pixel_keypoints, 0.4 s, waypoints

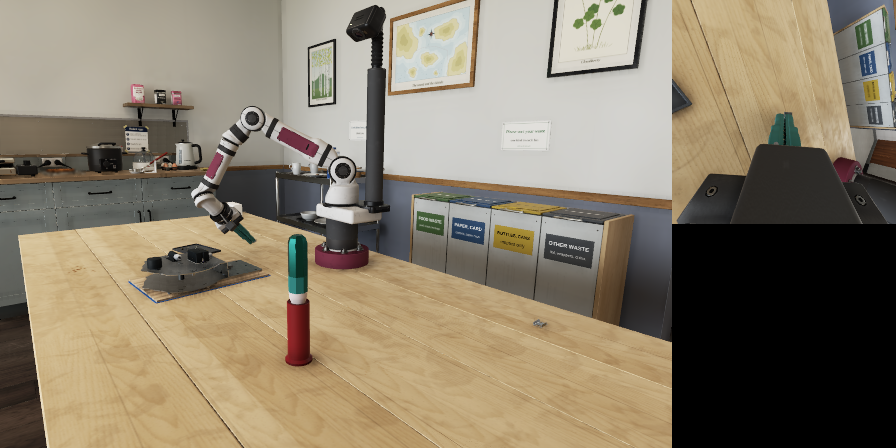R -295 53 1466, 45 56 70, 77 -64 1, 1. Camera 377, 1 -98 -19

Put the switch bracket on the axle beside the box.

R396499487413527495416515501
